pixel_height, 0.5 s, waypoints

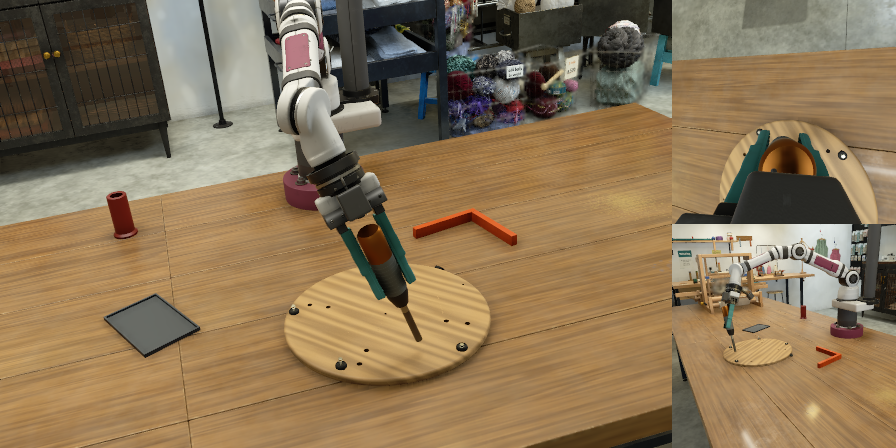R 23 492 807, 37 88 -29, -92 31 -25, 33. Camera 634, -5 45 89, 99 10 0

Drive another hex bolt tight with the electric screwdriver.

R322269160495510524467
